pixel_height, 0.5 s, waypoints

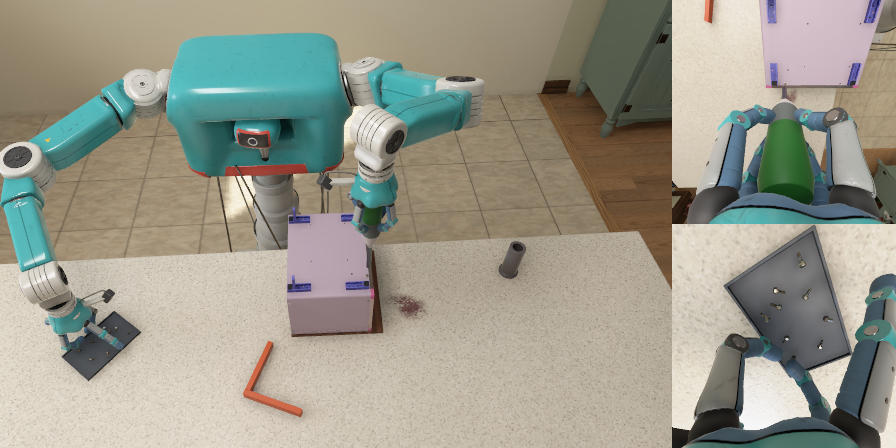R -577 1055 573, 1 100 -1, -32 0 -95, 9, tips 0 -11 111, 96 0 109, 0 11 111, -96 0 109. L 63 738 641, 0 100 1, -74 0 68, 29, tips 0 23 122, 21 0 123, 0 -19 122, -21 0 122. Base. Camera 1088, -1 76 65, 100 1 0

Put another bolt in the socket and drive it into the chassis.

R087338020500505500500t500500500i500500500m500500500r500500500 L371219351500500500485t500475485i460496468m499538470r539496471
